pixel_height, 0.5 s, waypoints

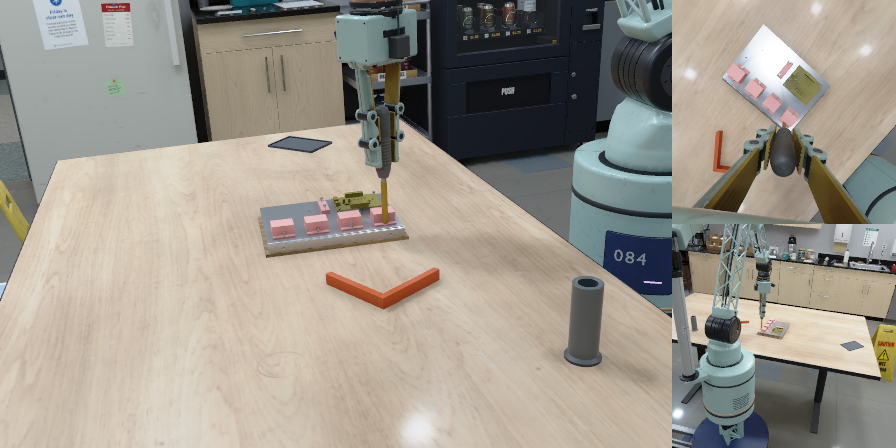R 58 383 1270, 0 100 -1, 73 0 68, 31. Base. Camera 550, -2 38 93, 100 6 0

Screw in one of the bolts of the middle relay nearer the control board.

R381152163500500500470 B500500500
